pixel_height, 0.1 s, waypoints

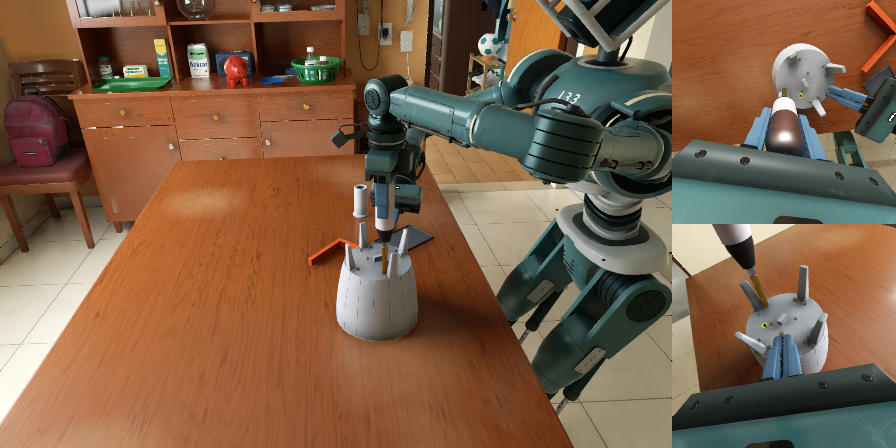R 95 544 941, -29 57 -77, -94 0 35, 2. L 82 421 832, 1 100 0, 34 -1 94, 36. Base. Camera 716, -1 48 88, 100 3 0

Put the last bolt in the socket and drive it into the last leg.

R384239162500501500499 L385206295500500501465 B500500500
